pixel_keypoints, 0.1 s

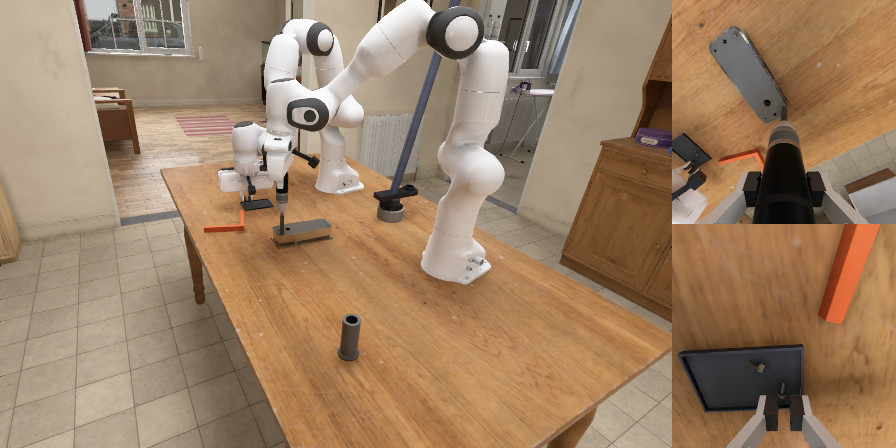R -343 -103 1465, -6 89 45, -92 13 -38, 9. L -160 -128 1126, -7 89 45, -8 45 -89, 37. Camera 630, 6 -89 -45

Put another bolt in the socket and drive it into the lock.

R410415500417458502406460499 L446372498444436502448428494
